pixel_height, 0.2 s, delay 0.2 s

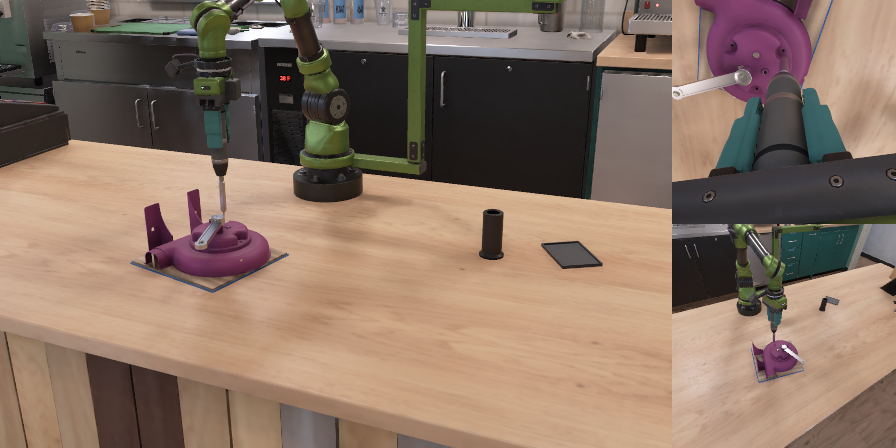R -234 381 1476, -1 100 0, 20 0 98, 33. Camera 614, -1 36 93, 100 2 0

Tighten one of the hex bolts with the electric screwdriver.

R218145219500500500467
